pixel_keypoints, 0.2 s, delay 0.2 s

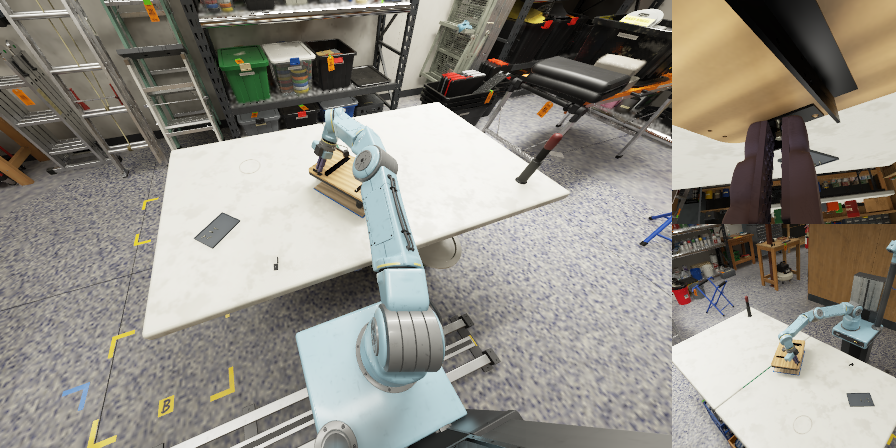R -67 -231 929, -34 75 57, 53 65 -54, 7. Base. Camera 699, 0 -62 -78

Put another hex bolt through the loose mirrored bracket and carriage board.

R492371493480410497486417490 B500500500
